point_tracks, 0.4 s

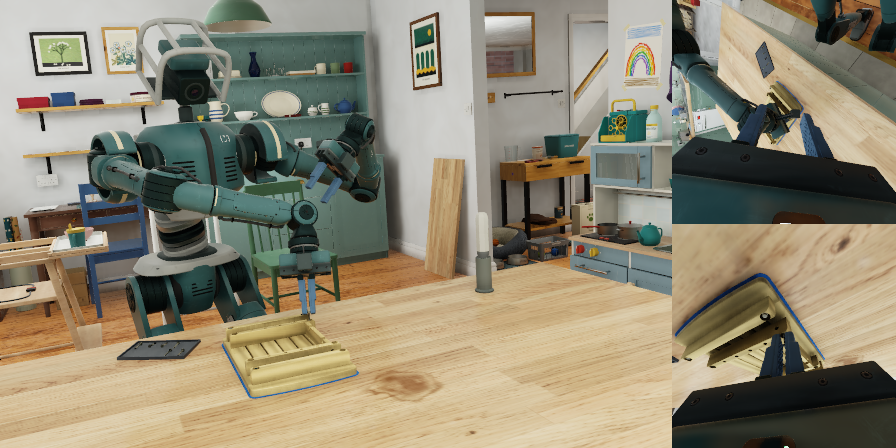R -59 182 1289, 9 96 -27, 100 -9 2, 6. L -44 -80 1476, -50 81 -30, 62 58 53, 48. Base. Camera 447, -8 -98 -16
0: (303.5, 253.5, 1.321)
1: (301.7, 308.1, 1.288)
2: (313.7, 307.0, 1.289)
10: (341.6, 152.8, 1.512)
11: (325.9, 198.7, 1.494)
12: (308.4, 182.0, 1.458)
base: (0.000, 0.000, 0.000)

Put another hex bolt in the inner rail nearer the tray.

0: (303.9, 255.0, 1.321)
1: (303.5, 309.6, 1.289)
2: (312.8, 308.7, 1.289)
